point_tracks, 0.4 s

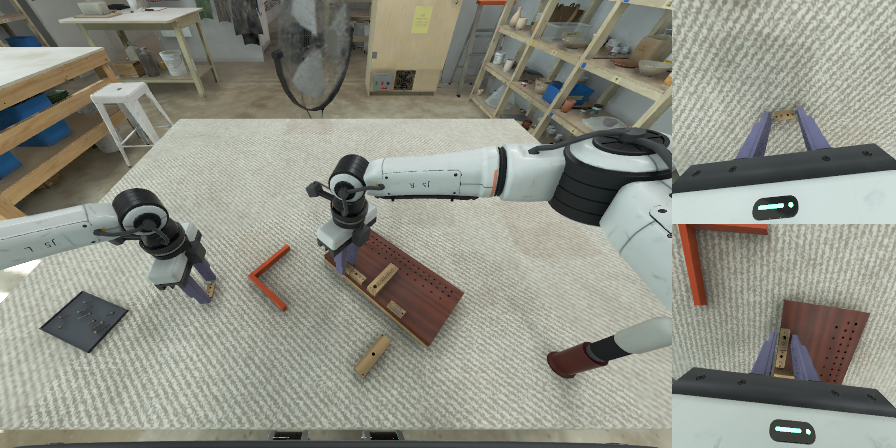R 25 98 584, 0 67 74, 70 -53 48, 27. L -312 153 576, 0 67 74, -13 -74 66, 48. Base. Head 0 48. Camera 551, 0 -67 -74
0: (346.9, 231.6, 0.495)
1: (338.5, 269.1, 0.573)
2: (351.6, 257.5, 0.595)
10: (181.8, 258.8, 0.486)
11: (208.9, 274.1, 0.598)
12: (202.4, 300.0, 0.553)
base: (0.000, 0.000, 0.000)
head: (0.000, 0.837)

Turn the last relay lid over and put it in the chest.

0: (347.0, 231.6, 0.495)
1: (338.6, 269.2, 0.573)
2: (351.6, 257.5, 0.595)
10: (183.1, 260.6, 0.491)
11: (209.8, 275.3, 0.603)
12: (203.4, 301.2, 0.557)
